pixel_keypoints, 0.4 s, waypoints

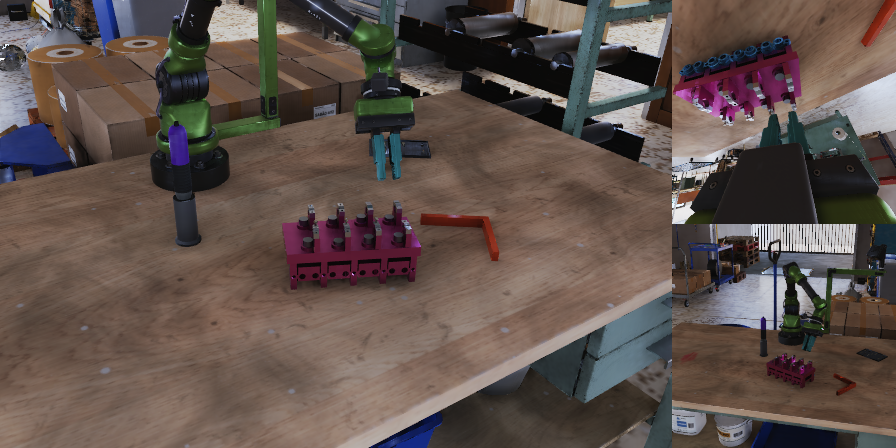R 89 -87 1097, 8 99 -6, 99 -8 8, 14. Camera 631, 2 -87 -49

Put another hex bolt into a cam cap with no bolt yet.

R573284568569382609585379607
